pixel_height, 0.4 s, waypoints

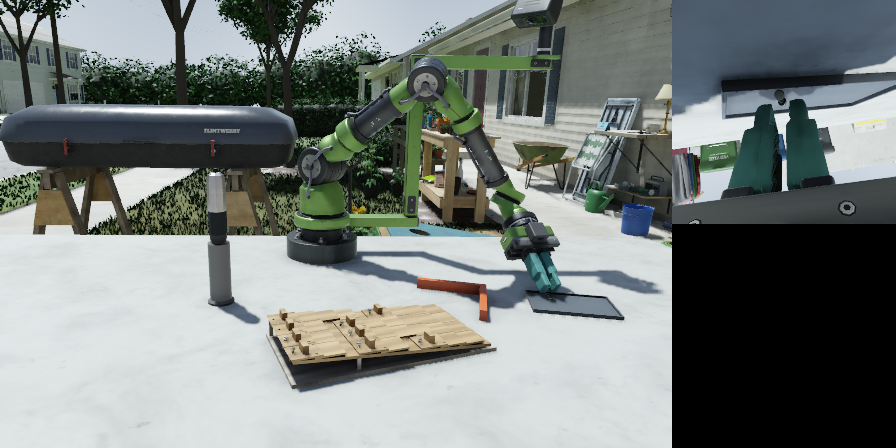R 406 330 888, 15 61 -78, 98 0 19, 11. Camera 359, 0 24 97, 100 -1 0

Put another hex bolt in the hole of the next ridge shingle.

R547288019500501500500
